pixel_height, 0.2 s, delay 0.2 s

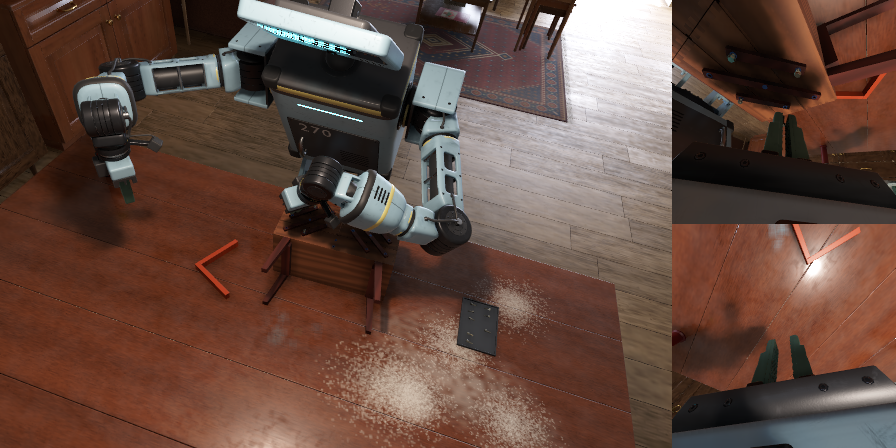R -406 783 791, 0 100 0, 51 1 -86, 18. L -23 829 828, -28 87 42, -86 -3 -50, 6. Base. Camera 1019, 7 73 69, 100 -9 0

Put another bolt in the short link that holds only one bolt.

R126193236 L294208186500500500494 B500500500
